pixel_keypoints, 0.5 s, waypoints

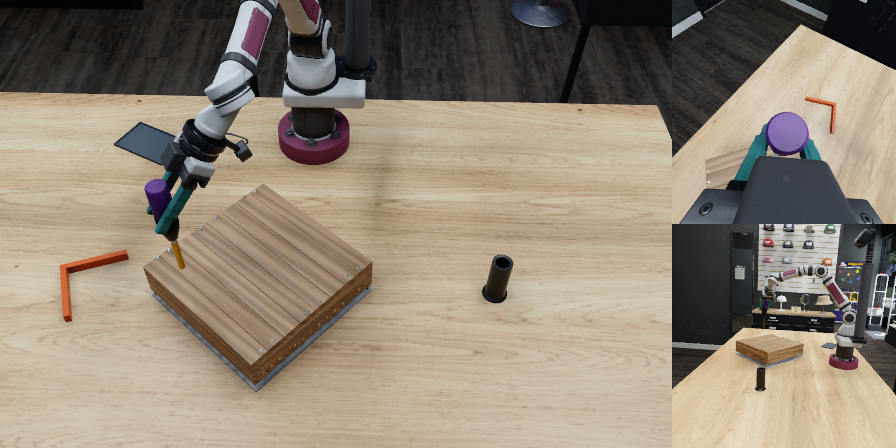R -285 -11 1087, -53 74 41, -45 -66 60, 36. Camera 1080, -1 -67 -74

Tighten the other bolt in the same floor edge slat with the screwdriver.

R331396553298474569298461550
